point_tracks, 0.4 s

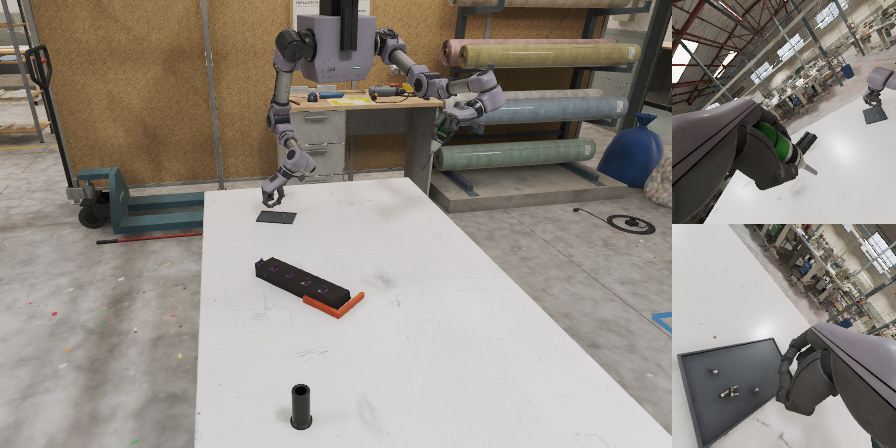R -259 -69 1895, -9 85 51, -88 17 -44, 0, tips 15 40 108, 21 51 110, 5 44 66, -12 42 60, -27 39 54. L 350 -293 1586, -46 85 24, 80 28 53, 29, tips 14 -24 124, 22 -68 126, 5 -68 126, -12 -43 56, -28 -40 51. Base. Camera 831, 2 -89 -45
0: (271.8, 179.4, 1.833)
1: (273.5, 205.7, 1.899)
2: (268.8, 206.5, 1.890)
3: (0.015, 0.040, 0.108)
4: (0.021, 0.051, 0.110)
5: (0.005, 0.044, 0.066)
6: (-0.012, 0.042, 0.060)
7: (-0.027, 0.039, 0.054)
10: (456.6, 104.4, 1.557)
11: (443.0, 139.5, 1.599)
12: (433.2, 134.0, 1.573)
13: (0.014, -0.024, 0.124)
14: (0.022, -0.068, 0.126)
15: (0.005, -0.068, 0.126)
16: (-0.012, -0.043, 0.056)
17: (-0.028, -0.040, 0.051)
base: (0.000, 0.000, 0.000)

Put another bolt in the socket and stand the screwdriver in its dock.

0: (274.8, 176.5, 1.807)
1: (277.3, 201.4, 1.884)
2: (272.7, 202.8, 1.874)
3: (0.016, 0.045, 0.106)
4: (0.021, 0.047, 0.108)
6: (-0.011, 0.041, 0.060)
10: (456.7, 104.0, 1.556)
11: (441.7, 138.3, 1.594)
12: (434.9, 134.6, 1.577)
13: (0.018, -0.053, 0.114)
14: (0.022, -0.054, 0.122)
15: (0.004, -0.054, 0.120)
